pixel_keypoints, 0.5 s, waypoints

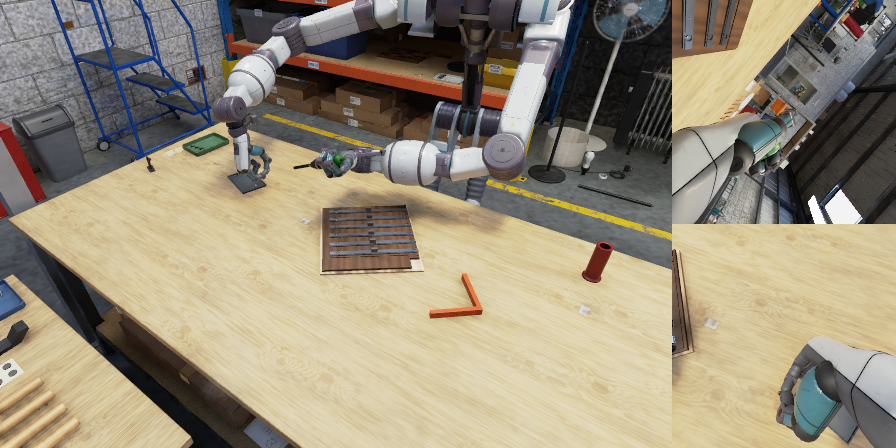R -245 -189 1538, 62 33 71, -44 90 -4, 0, tips 24 50 133, 28 64 135, 9 55 83. L -34 -230 1222, -45 -52 -72, 35 -85 39, 0, tips 86 -117 98, 31 -58 102, 7 -52 93. Base. Camera 844, -3 -80 -60

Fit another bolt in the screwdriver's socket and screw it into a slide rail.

R416385479441415476438422474t501503498i500499499m500500500 L506416499489373499486381499t497499500i500499498m501499497 B501500500
